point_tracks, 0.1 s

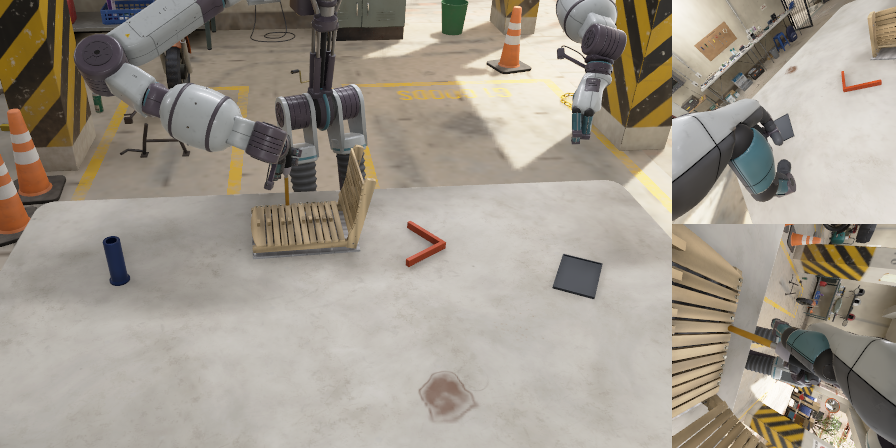R -79 -171 1763, 74 12 67, -63 -24 74, 0, tips 86 117 98, 31 57 100, 7 49 86. L 622 -218 1688, 0 84 54, 32 -51 80, 16, tips 24 -33 133, 26 -84 135, 9 -55 93. Base. Camera 966, 0 -84 -54
0: (270.3, 151.1, 1.683)
1: (308.1, 160.3, 1.756)
2: (303.7, 159.0, 1.771)
3: (0.086, 0.117, 0.098)
4: (0.031, 0.057, 0.100)
5: (0.007, 0.049, 0.086)
10: (584.6, 94.8, 1.623)
11: (575.3, 135.9, 1.702)
12: (574.9, 141.5, 1.674)
13: (0.024, -0.033, 0.133)
14: (0.026, -0.084, 0.135)
15: (0.009, -0.055, 0.093)
base: (0.000, 0.000, 0.000)

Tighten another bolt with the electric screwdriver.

0: (270.0, 151.8, 1.685)
1: (307.9, 160.8, 1.757)
2: (303.5, 159.5, 1.772)
3: (0.083, 0.118, 0.098)
4: (0.031, 0.057, 0.095)
5: (0.007, 0.051, 0.081)
10: (584.5, 94.8, 1.623)
11: (575.2, 135.9, 1.702)
12: (574.8, 141.6, 1.673)
15: (0.009, -0.054, 0.093)
